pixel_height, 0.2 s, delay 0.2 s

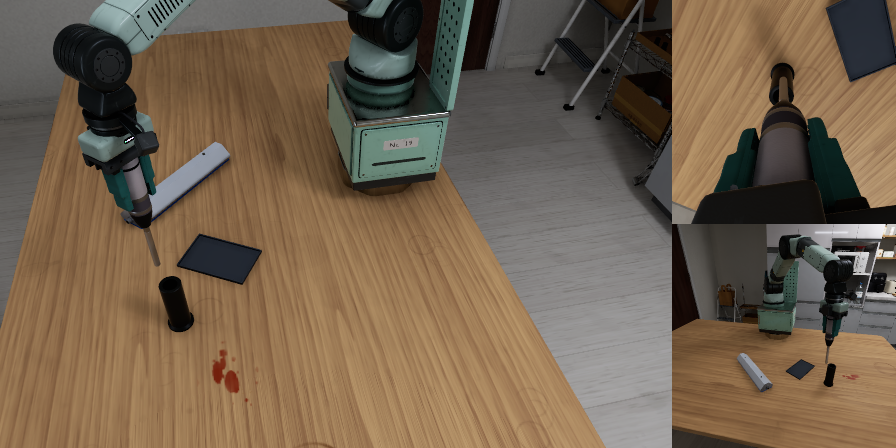R -304 569 649, 2 100 -4, 54 3 84, 36. Camera 859, 1 70 72, 100 -2 0

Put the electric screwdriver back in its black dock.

R145207292505500502489
